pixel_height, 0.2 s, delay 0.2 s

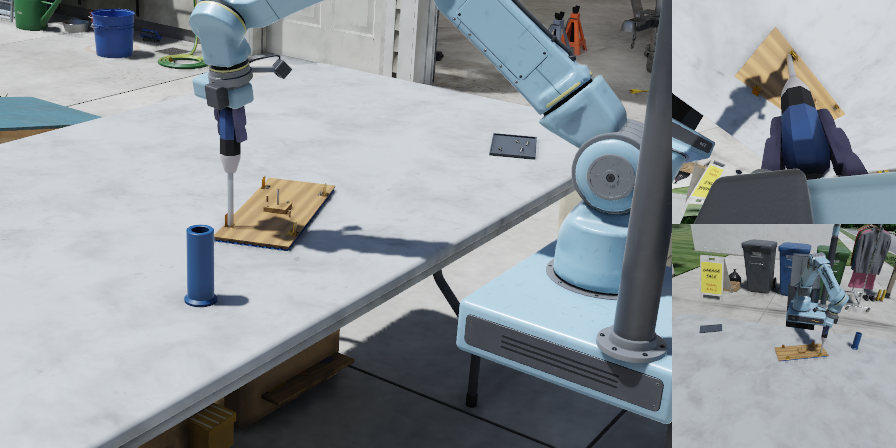R -138 504 1645, 12 98 13, -71 0 70, 33. Base. Camera 680, 1 37 93, 100 -4 0

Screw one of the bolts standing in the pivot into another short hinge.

R237135171500500500467 B500500500
